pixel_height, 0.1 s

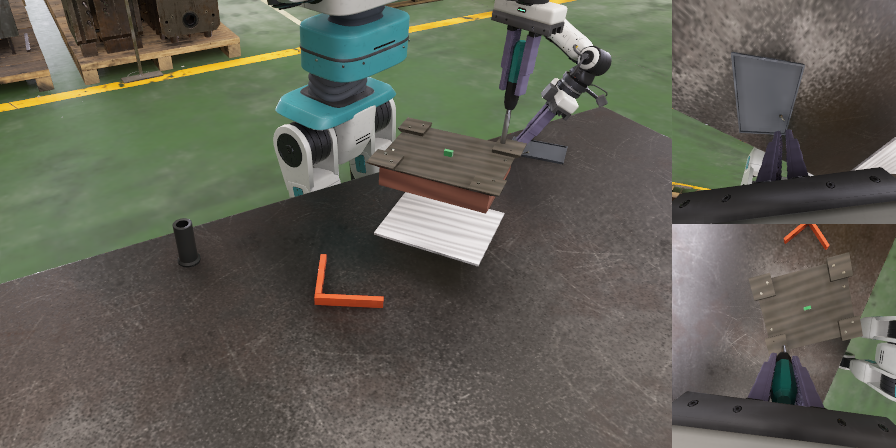R 354 479 1118, -3 100 -3, -64 0 76, 27. L 501 758 1410, -50 86 5, -11 0 -99, 8. Base. Camera 802, 0 59 81, 100 0 0

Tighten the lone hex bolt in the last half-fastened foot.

R512082328500493500473 L522139044500500500501 B500500500
